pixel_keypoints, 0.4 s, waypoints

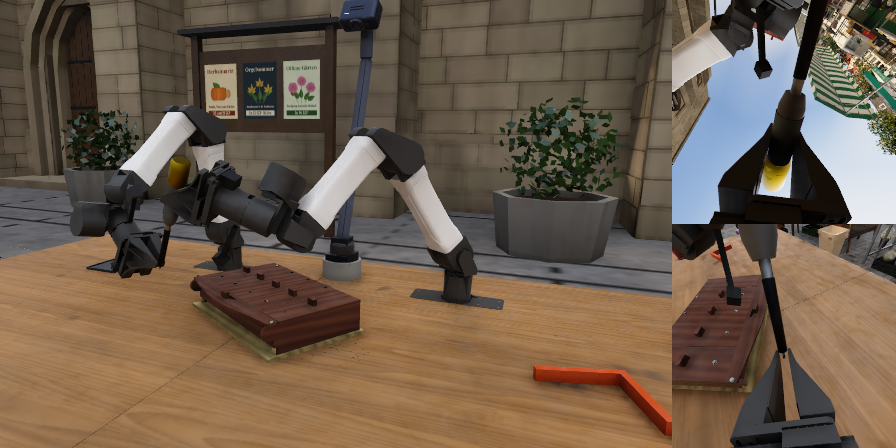R -347 73 939, 60 62 -50, -68 7 -73, 12. L -296 -47 867, -90 -42 10, -27 37 -89, 29. Camera 368, 1 -98 -19

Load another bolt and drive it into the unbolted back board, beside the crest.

R298499503328556503312559503 L404483480337449483350438479
